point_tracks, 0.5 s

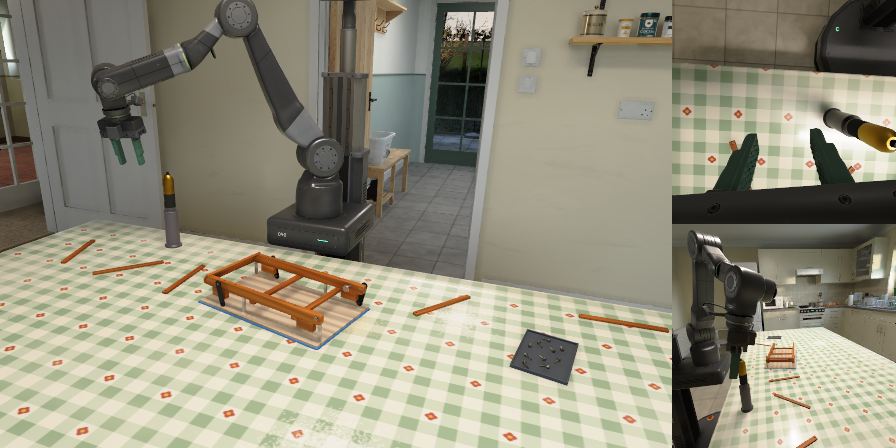R -575 -180 1354, 6 86 51, 98 5 -20, 48. Base. Camera 504, 3 -95 -31
0: (118.3, 117.6, 1.293)
1: (119.8, 158.8, 1.360)
2: (141.5, 159.3, 1.347)
base: (0.000, 0.000, 0.000)

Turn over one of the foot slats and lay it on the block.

0: (85.1, 149.9, 1.224)
1: (92.5, 188.3, 1.303)
2: (111.9, 188.6, 1.297)
